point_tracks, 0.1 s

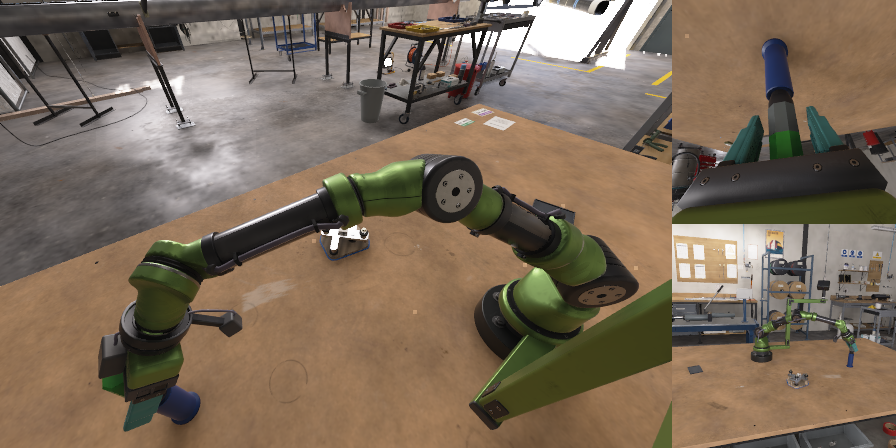R -274 229 348, -46 81 36, 56 58 -59, 62. Camera 550, 0 -71 -70
0: (153.3, 332.4, 0.305)
1: (133.0, 363.2, 0.372)
2: (138.5, 421.0, 0.323)

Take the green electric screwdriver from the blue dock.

0: (153.0, 332.8, 0.306)
1: (132.7, 365.5, 0.370)
2: (137.7, 418.3, 0.326)
